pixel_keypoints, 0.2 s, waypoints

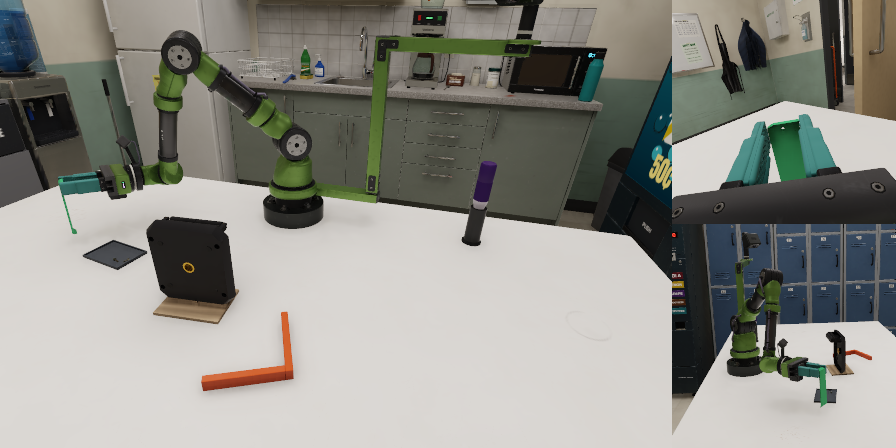R -613 -88 830, -80 21 -56, -59 -39 70, 33. Camera 468, 3 -88 -47

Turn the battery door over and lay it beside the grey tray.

R288447509229452504229443498
